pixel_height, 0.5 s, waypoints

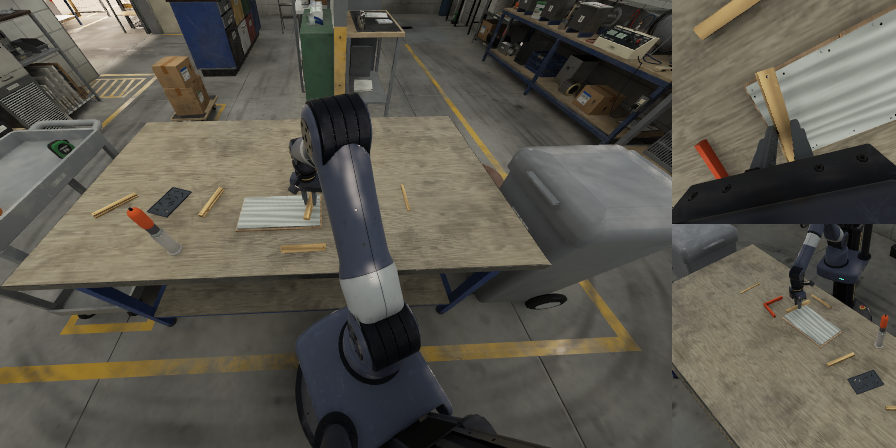R -96 620 576, 1 100 0, -99 1 11, 21. Base. Camera 688, 0 80 60, 100 0 0

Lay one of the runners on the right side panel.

R302205042500483500479 B500500500
